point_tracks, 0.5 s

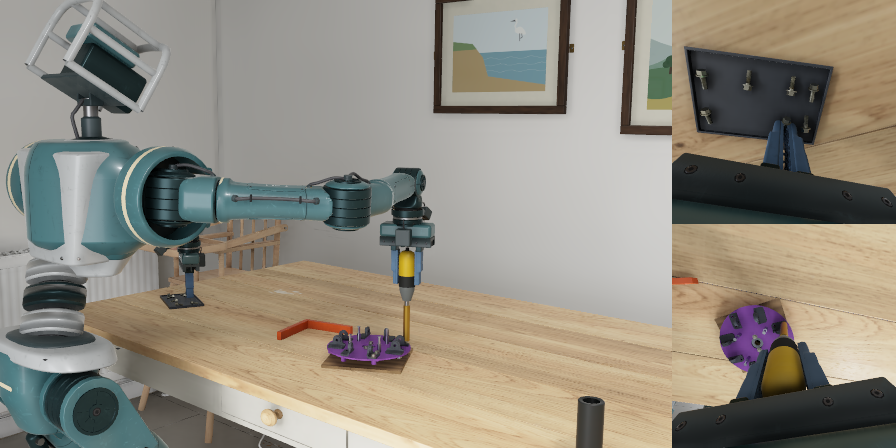R 153 117 1723, 0 99 15, 95 4 -32, 36. L -419 198 2288, 0 99 14, -29 -14 95, 4. Base. Camera 543, 0 -99 -14
0: (406.5, 222.4, 1.705)
1: (393.5, 276.6, 1.732)
2: (418.7, 278.3, 1.714)
10: (187.7, 250.8, 2.272)
11: (188.3, 291.1, 2.300)
12: (189.2, 292.9, 2.277)
base: (0.000, 0.000, 0.000)

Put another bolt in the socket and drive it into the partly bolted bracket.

0: (406.9, 225.5, 1.706)
1: (401.9, 280.1, 1.727)
2: (410.9, 280.8, 1.720)
10: (187.8, 251.0, 2.272)
11: (188.4, 291.5, 2.298)
12: (189.2, 293.0, 2.279)
